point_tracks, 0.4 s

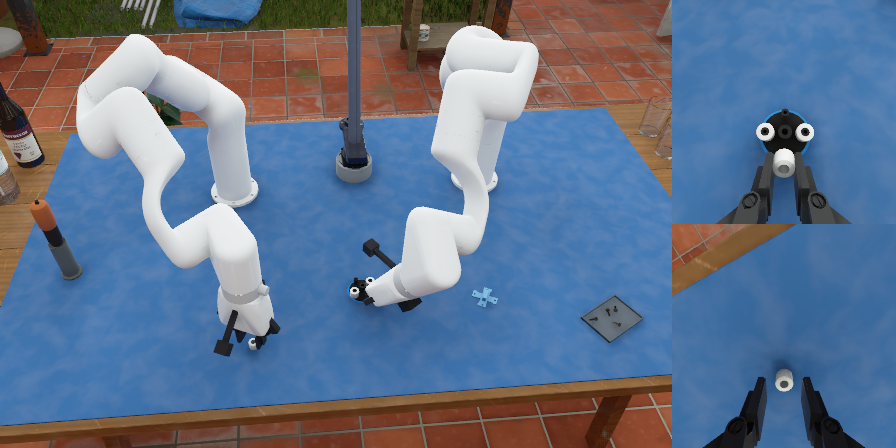R -175 225 1175, 0 70 71, -94 -25 25, 36. L 90 149 1260, -37 27 89, 77 -45 45, 20. Camera 1045, 0 -70 -71
0: (243.2, 297.1, 1.089)
1: (261.9, 337.1, 1.168)
2: (237.5, 328.9, 1.181)
10: (402.0, 281.4, 1.153)
11: (382.7, 286.5, 1.269)
12: (369.5, 295.6, 1.251)

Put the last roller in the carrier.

0: (243.0, 299.4, 1.092)
1: (261.7, 339.1, 1.171)
2: (237.3, 330.9, 1.185)
10: (401.3, 281.3, 1.157)
11: (379.0, 288.8, 1.268)
12: (372.1, 293.5, 1.259)
